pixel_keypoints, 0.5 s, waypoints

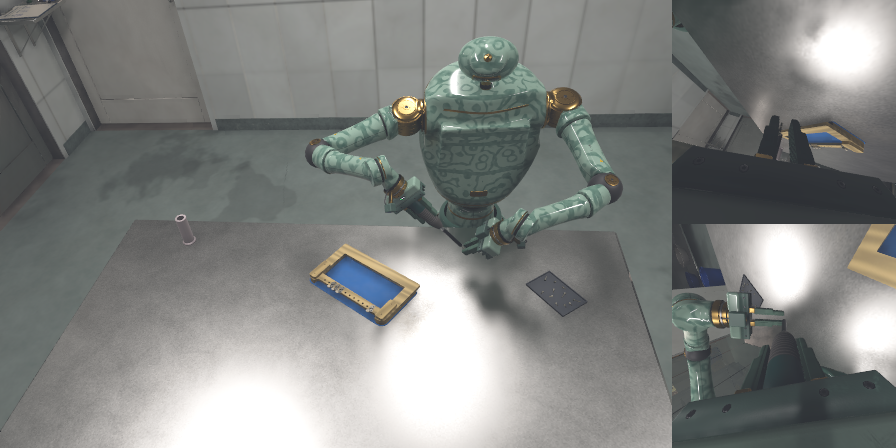R 269 -25 1579, 72 60 35, -68 50 54, 35. L 401 74 1630, -52 34 78, -33 76 -56, 15. Base. Camera 1282, -11 -74 -66

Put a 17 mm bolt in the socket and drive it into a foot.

R555454470584493481571502476 L667517491640544494639533490 B500501500
